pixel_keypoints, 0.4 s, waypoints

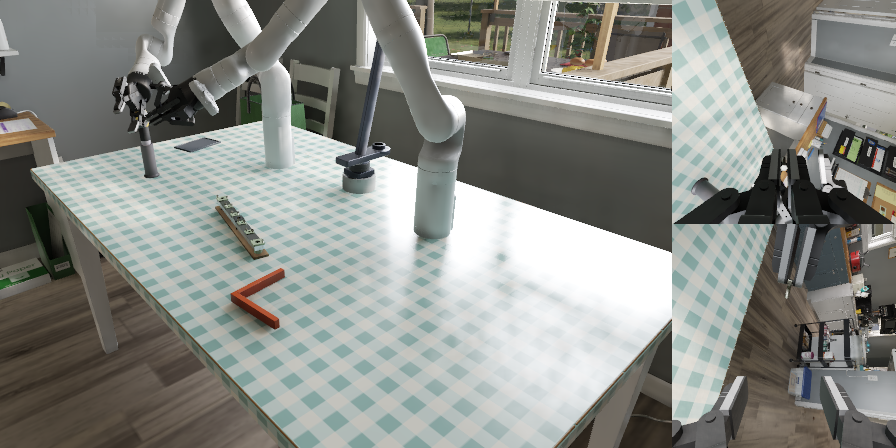R -541 -276 1312, -1 78 -63, -25 -61 -75, 58. L -445 -267 1260, -88 43 21, -46 -65 -60, 5. Camera 1339, -1 -90 -44

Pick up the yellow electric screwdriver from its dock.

R297286506288350521285317512 L387300456349347466355355458
